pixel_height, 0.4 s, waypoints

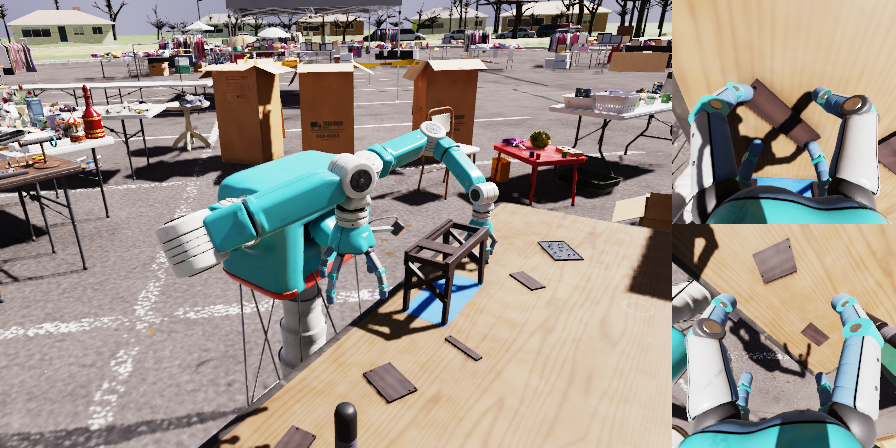R 20 444 786, -1 100 1, -58 0 -81, 124, tips 0 -69 123, 69 0 123, 0 69 123, -69 0 123. L 462 700 1420, 0 100 0, 98 0 22, 80, tips 0 47 123, 50 0 123, 0 -46 123, -50 0 123. Base. Camera 722, -1 38 93, 100 2 0

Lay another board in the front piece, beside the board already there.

R351282279500500500499t500500500i500500500m500500500r500500500 L477248038500500500501t500500500i489500500m500499500r509500500 B500500500
